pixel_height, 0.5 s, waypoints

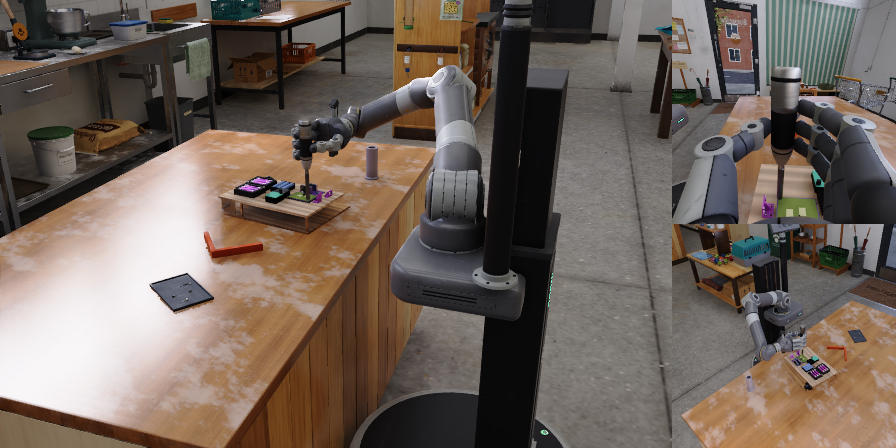R -87 533 1789, -51 1 -86, -86 0 51, 28, tips 0 -27 176, 30 24 178, 0 24 177, -30 24 177. Base. Camera 751, -1 39 92, 100 2 0

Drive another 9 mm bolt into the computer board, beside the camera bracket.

R307145218500500500485t500527489i500484495m500485495r500485494 B500500500
